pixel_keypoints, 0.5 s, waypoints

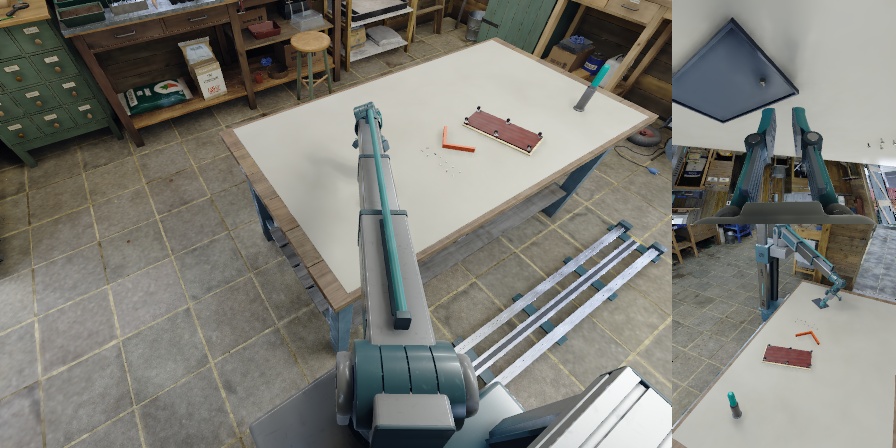R 181 -192 1221, 35 79 51, 62 -60 51, 17. Base. Camera 902, 0 -61 -79

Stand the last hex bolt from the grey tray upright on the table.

R530386509537432507541427501 B500500500
